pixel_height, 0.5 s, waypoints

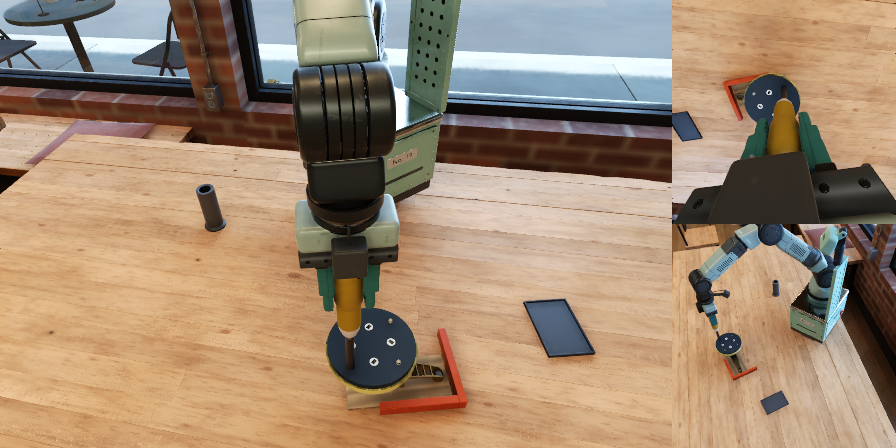R -1 387 311, 0 100 1, -100 0 -6, 35. Camera 667, -3 67 74, 100 4 0

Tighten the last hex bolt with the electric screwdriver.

R361290283499500510465
